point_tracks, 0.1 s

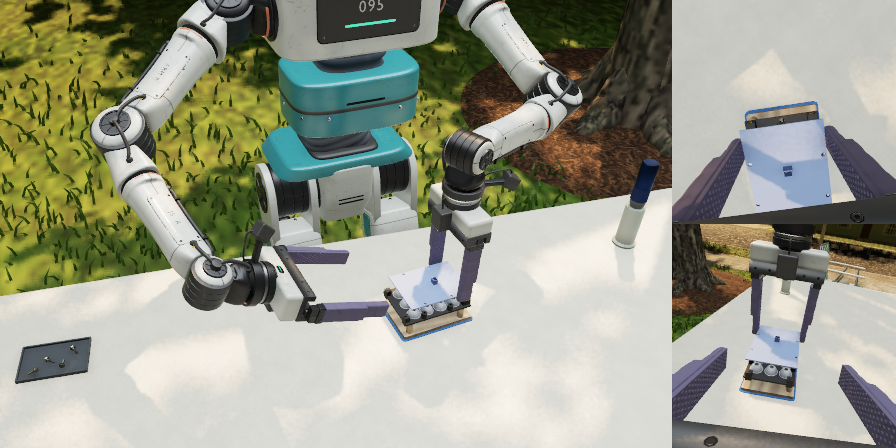R 38 94 1023, 85 4 53, 43 54 -72, 128. L 206 95 1138, -1 81 59, 37 55 -75, 90. Base. Camera 831, 0 -80 -60
0: (293.3, 281.3, 0.959)
1: (338.5, 254.6, 1.077)
2: (380.0, 309.9, 0.970)
10: (456.7, 222.1, 1.067)
11: (464.5, 294.9, 1.097)
12: (433.5, 257.4, 1.179)
base: (0.000, 0.000, 0.000)

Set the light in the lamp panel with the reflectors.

10: (456.4, 224.4, 1.070)
11: (462.6, 295.2, 1.103)
12: (434.6, 261.0, 1.178)
